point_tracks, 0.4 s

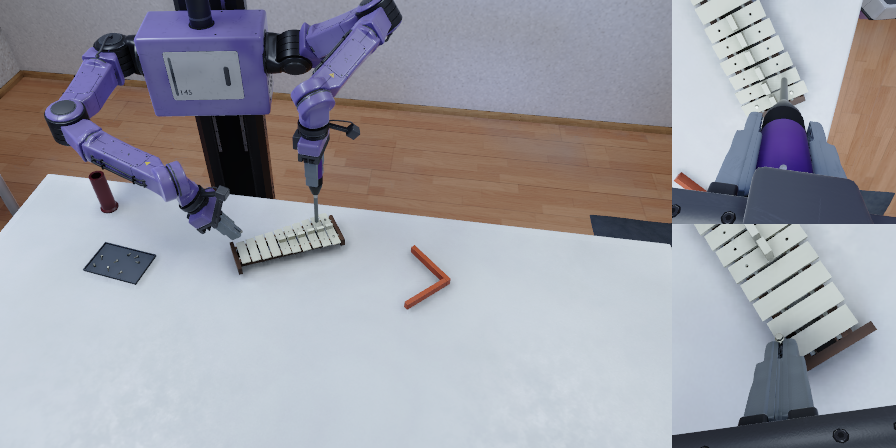R -250 21 1342, 55 55 62, -3 76 -65, 2. L -50 -116 1296, -1 70 72, 25 -69 68, 37. Base. Camera 1040, -1 -70 -72
0: (198.5, 203.5, 1.267)
1: (233.8, 228.3, 1.349)
2: (232.5, 235.1, 1.334)
10: (312.8, 132.7, 1.210)
11: (317.0, 166.5, 1.316)
12: (310.4, 181.8, 1.277)
base: (0.000, 0.000, 0.000)

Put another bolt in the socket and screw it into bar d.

0: (228.6, 209.6, 1.280)
1: (270.1, 229.7, 1.346)
2: (269.5, 235.7, 1.332)
10: (311.2, 133.7, 1.210)
11: (315.1, 168.3, 1.313)
12: (309.5, 181.5, 1.280)
